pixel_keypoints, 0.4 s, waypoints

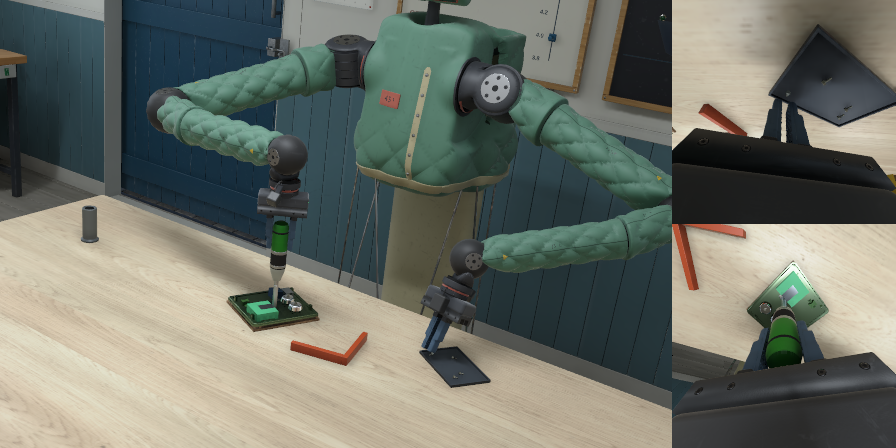R -127 43 1883, -10 93 35, -99 -9 -5, 36. L 207 266 1828, -41 91 6, 64 33 -70, 8. Base. Camera 898, 9 -93 -35

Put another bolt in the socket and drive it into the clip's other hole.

R445453500451529500432525500 L615605500598684499587674501 B500500500
